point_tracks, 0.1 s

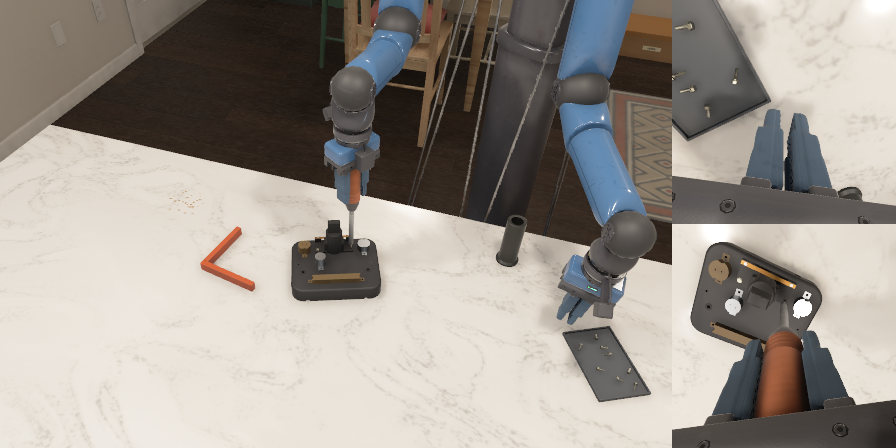R 31 -63 1138, 1 75 67, 79 -41 46, 32. L 430 165 1083, -14 67 73, -89 -41 21, 9. Base. Camera 1674, 0 -74 -68
0: (351.4, 138.9, 1.058)
1: (340.3, 196.0, 1.126)
2: (360.9, 185.6, 1.150)
10: (597.2, 273.1, 0.995)
11: (559.3, 308.6, 1.086)
12: (574.5, 315.6, 1.080)
base: (0.000, 0.000, 0.000)

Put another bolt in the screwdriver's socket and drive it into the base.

0: (351.5, 138.4, 1.058)
1: (346.8, 192.3, 1.133)
2: (354.7, 188.3, 1.142)
10: (615.9, 281.3, 0.988)
11: (582.0, 312.9, 1.086)
12: (598.4, 317.1, 1.081)
